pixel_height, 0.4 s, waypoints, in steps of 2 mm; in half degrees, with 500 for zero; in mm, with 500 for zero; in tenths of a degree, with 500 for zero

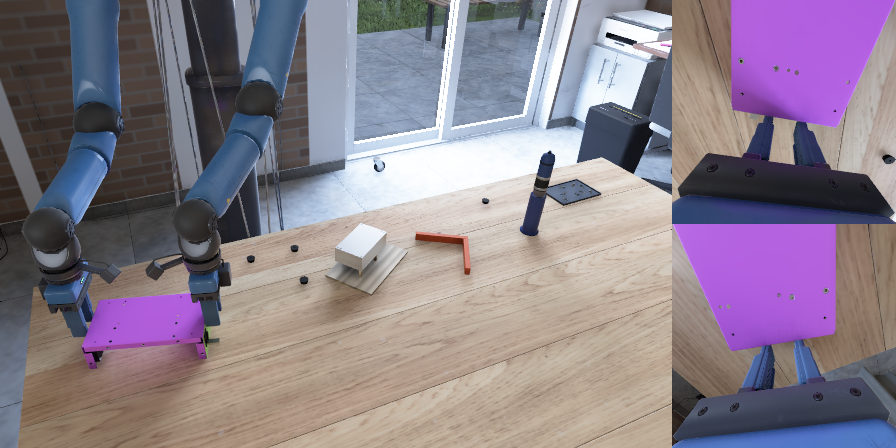R -489 727 717, -1 100 0, 12 0 -99, 30. L -242 728 747, 1 100 0, -12 0 99, 30. Base. Camera 1547, 0 56 83, 100 0 0

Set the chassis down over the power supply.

R088322409501500498499 L207312409500500501501 B500500500
